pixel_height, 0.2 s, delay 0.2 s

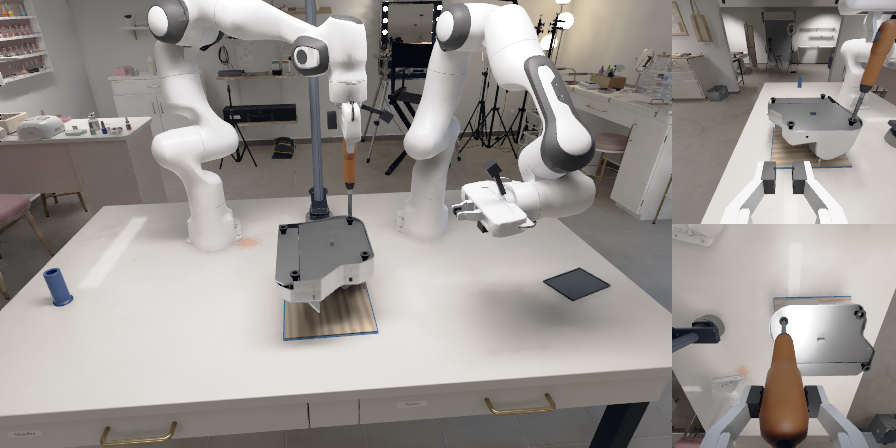R 28 306 995, 2 100 0, 7 0 -100, 35. L 266 406 810, -99 11 -7, -7 0 100, 14. Camera 695, -1 47 88, 100 2 0

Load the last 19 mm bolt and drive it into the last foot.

R349145385500500500490 L459211289500500500500
